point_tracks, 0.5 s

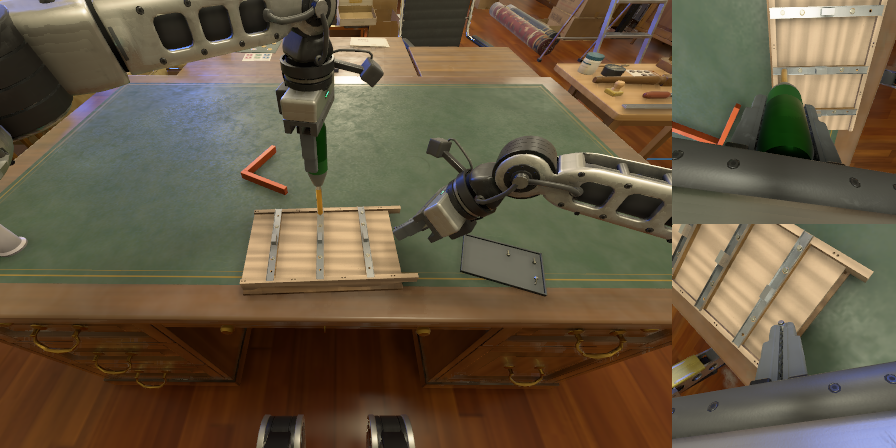R 118 13 494, -53 39 75, 60 -46 66, 2. L -35 -114 470, 1 65 76, -20 74 -64, 37. Base. Head 0 50. Camera 467, 0 -64 -77
0: (460.3, 199.6, 0.404)
1: (399.0, 233.4, 0.487)
2: (404.4, 227.6, 0.502)
10: (308.2, 81.6, 0.379)
11: (309.5, 165.9, 0.452)
12: (318.1, 145.8, 0.488)
base: (0.000, 0.000, 0.000)
head: (-0.002, 0.872)

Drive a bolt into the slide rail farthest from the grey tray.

0: (439.7, 195.4, 0.422)
1: (378.2, 229.7, 0.492)
2: (380.4, 222.6, 0.506)
10: (309.5, 86.2, 0.385)
11: (313.4, 161.9, 0.469)
12: (316.4, 155.0, 0.482)
head: (-0.001, 0.872)
